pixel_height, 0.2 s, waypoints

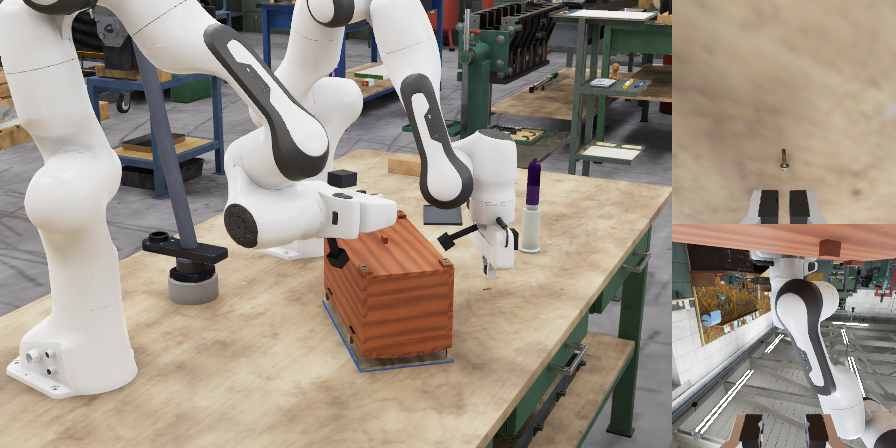R 48 472 1558, 69 7 72, -73 1 69, 25. L 307 712 1840, 0 100 0, -14 0 99, 7. Camera 757, 0 32 95, 100 1 0

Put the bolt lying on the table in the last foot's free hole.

R366197285 L488271040500495500502
